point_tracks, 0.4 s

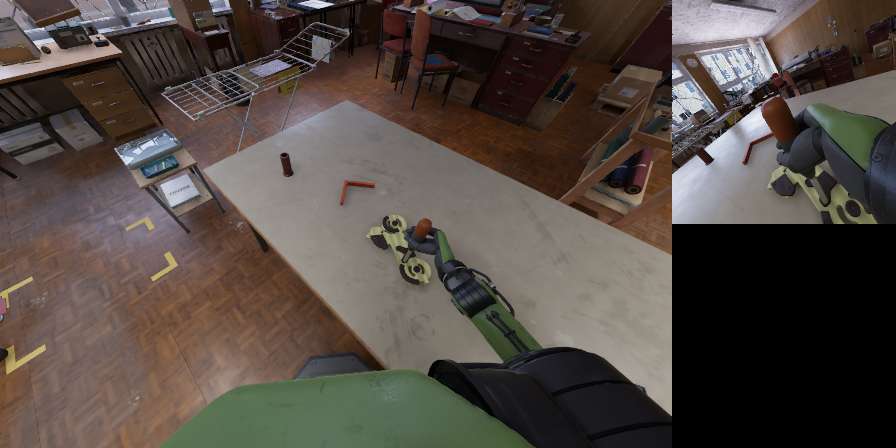R 209 38 644, -69 -16 70, 57 -72 39, 1, tips 15 45 122, 23 62 123, 6 60 123, -10 45 57. Base. Head -5 54. Camera 1456, 0 -59 -81
0: (451.8, 246.1, 0.560)
1: (406.0, 239.2, 0.640)
2: (409.3, 233.6, 0.648)
3: (0.015, 0.045, 0.122)
4: (0.023, 0.062, 0.123)
5: (0.006, 0.060, 0.123)
6: (-0.010, 0.045, 0.057)
base: (0.000, 0.000, 0.000)
head: (-0.086, 0.941)

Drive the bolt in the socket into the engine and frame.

0: (450.7, 247.8, 0.566)
1: (405.7, 240.4, 0.647)
2: (408.8, 235.3, 0.655)
3: (0.013, 0.063, 0.114)
4: (0.022, 0.057, 0.122)
5: (0.006, 0.052, 0.119)
6: (-0.010, 0.044, 0.057)
